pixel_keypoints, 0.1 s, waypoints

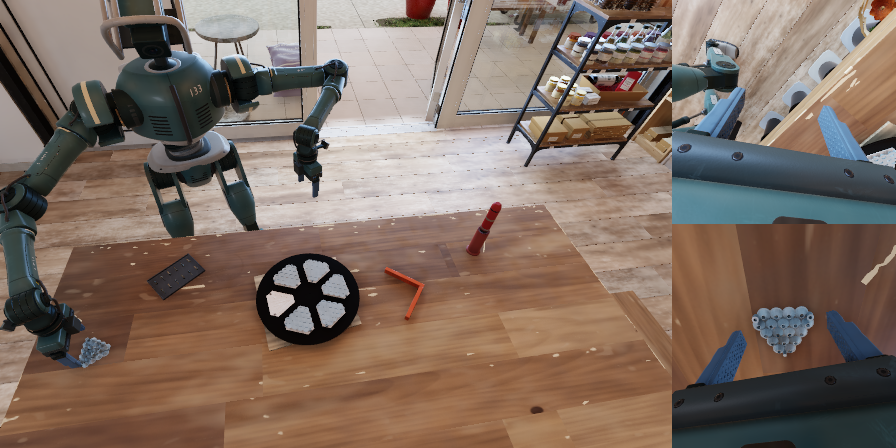R -676 316 934, -3 66 75, -33 -72 61, 92. L -98 -134 1260, -4 66 75, 57 63 -52, 84. Base. Camera 983, 4 -66 -75

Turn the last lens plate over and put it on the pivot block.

R216653507235716504248653508 B500500500
